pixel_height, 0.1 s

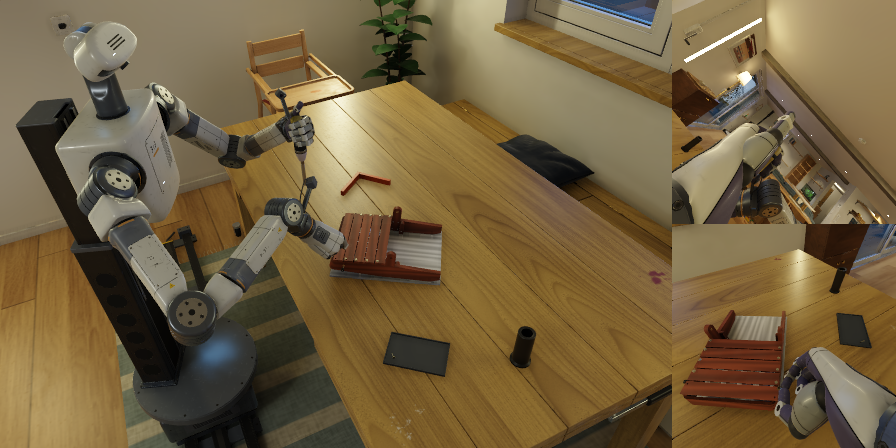R -75 899 1026, 0 81 59, 88 28 -39, 0, tips 18 41 106, 19 53 108, 7 45 62, -10 43 56, -22 42 51. L -175 622 1148, -40 -23 -89, -89 33 32, 0, tips 69 -93 80, 22 -49 86, 5 -41 80, -11 -41 78, -29 -44 74. Base. Camera 1037, -4 63 78, 100 7 0

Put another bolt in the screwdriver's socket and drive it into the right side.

R325232150507481497500t502513492i503488492m500500500r500500500l500500500 L284131416501500500500t496498500i500502497m500500494r500500496l500500498 B500500500
